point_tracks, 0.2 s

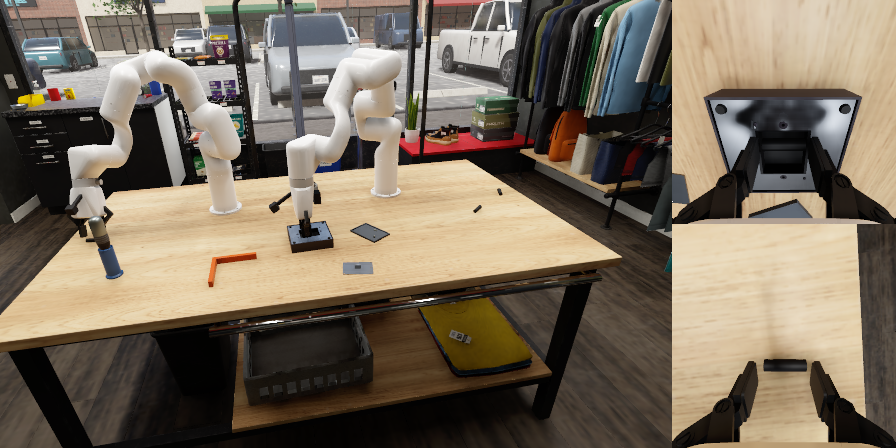R -837 22 1327, 5 99 15, -100 5 -2, 56. L -101 9 1263, 4 89 45, -21 -44 87, 53. Camera 629, -4 -89 -45
0: (86.5, 194.6, 1.309)
1: (102.8, 228.9, 1.328)
2: (80.4, 230.0, 1.327)
10: (301.5, 191.7, 1.209)
11: (302.7, 220.9, 1.295)
12: (305.9, 230.8, 1.231)

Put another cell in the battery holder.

0: (86.7, 196.6, 1.309)
1: (102.9, 230.9, 1.328)
2: (80.4, 231.9, 1.327)
10: (301.5, 191.8, 1.209)
11: (302.7, 220.9, 1.295)
12: (305.9, 230.9, 1.231)
